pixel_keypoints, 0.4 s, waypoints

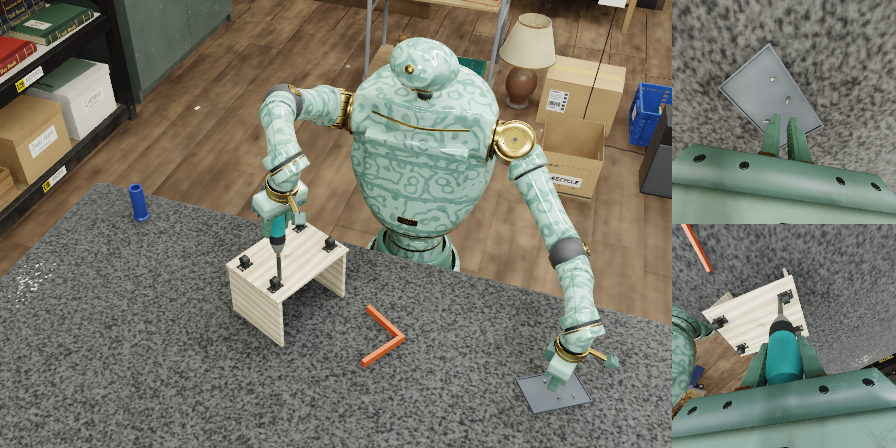R -132 7 1471, -17 61 78, -76 42 -49, 37. L 497 362 1534, -5 73 68, -58 53 -62, 11. Base. Camera 2087, 2 -75 -66

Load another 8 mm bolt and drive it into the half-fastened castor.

R445450499443500493435506506 L731699509715754507720741507 B500500500
